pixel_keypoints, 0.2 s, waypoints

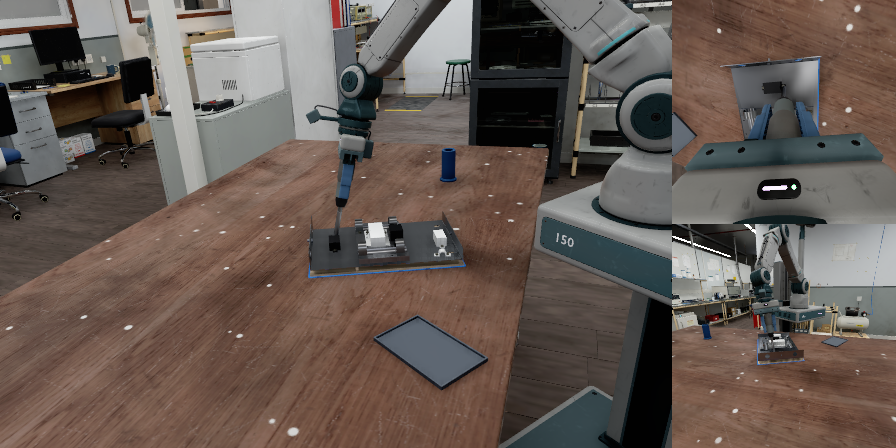R 17 -71 1083, -15 95 27, -2 -28 96, 34. Base. Camera 497, -7 -91 -40

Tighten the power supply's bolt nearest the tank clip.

R516368501507453517507450486 B500500500
